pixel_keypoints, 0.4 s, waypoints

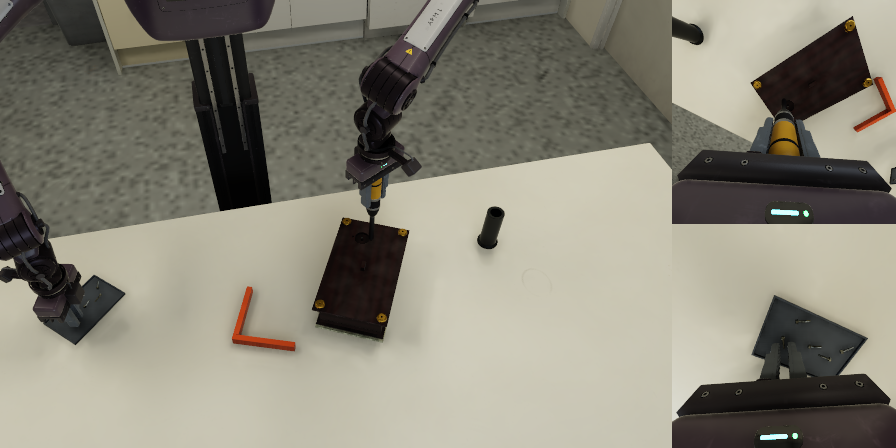R -553 198 1239, 1 64 77, 4 -77 64, 11. L 76 -56 1188, 1 64 77, -77 50 -40, 30. Base. Camera 1100, -1 -64 -77

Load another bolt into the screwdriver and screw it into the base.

R218591500237647500242628500 L540396505533463510540457500 B500500500
